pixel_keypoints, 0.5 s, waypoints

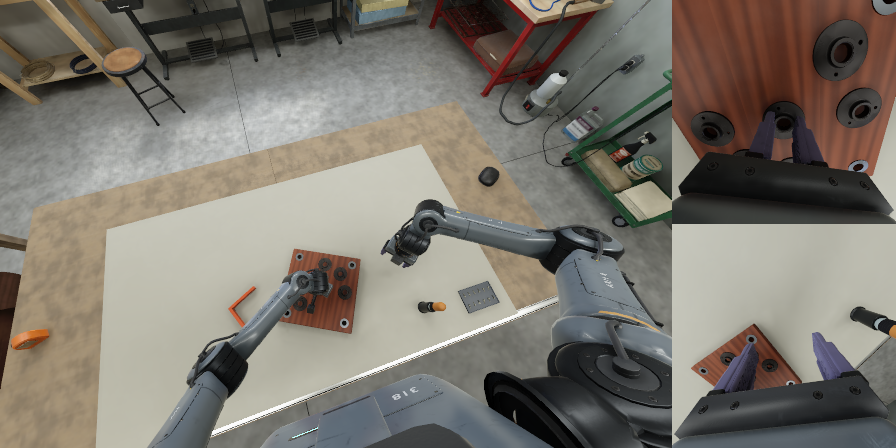R 210 119 802, -1 36 93, 84 50 -19, 77. L -65 269 944, -2 35 94, -88 -45 15, 27. Base. Camera 1023, 0 -36 -93

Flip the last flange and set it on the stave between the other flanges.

R567535500 L482591500480592499488598501
